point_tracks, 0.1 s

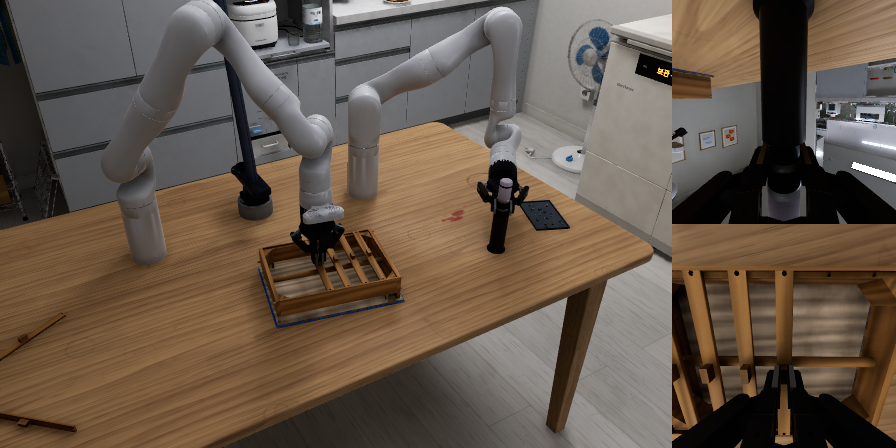R -42 73 1458, 2 83 55, -96 18 -23, 7. L 425 -46 1564, -20 67 -71, 98 10 -18, 31. Camera 955, -1 -84 -55
0: (315.6, 211.1, 1.392)
1: (322.9, 252.7, 1.461)
2: (312.0, 254.8, 1.455)
10: (501.7, 175.8, 1.649)
11: (511.9, 205.9, 1.559)
12: (491.5, 204.0, 1.568)

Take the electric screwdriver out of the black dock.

0: (315.6, 211.3, 1.392)
1: (321.5, 253.0, 1.461)
2: (313.4, 254.6, 1.456)
10: (501.8, 175.9, 1.649)
11: (505.7, 205.4, 1.562)
12: (497.7, 204.7, 1.566)
